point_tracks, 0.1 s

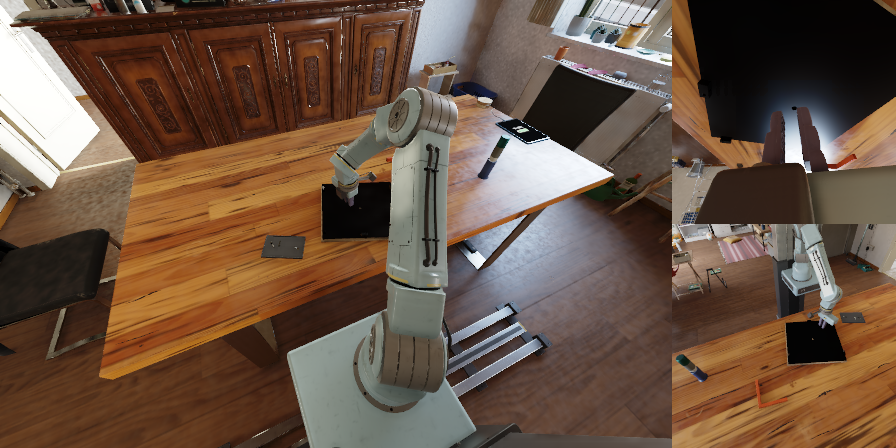R 52 -82 902, 11 57 82, -59 -63 51, 14. Base. Camera 736, 0 -64 -77
0: (346.7, 177.8, 0.804)
1: (351.9, 203.6, 0.893)
2: (346.3, 198.3, 0.911)
base: (0.000, 0.000, 0.000)

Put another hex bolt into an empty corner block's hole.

0: (334.6, 185.6, 0.785)
1: (343.8, 208.4, 0.880)
2: (337.4, 203.4, 0.895)
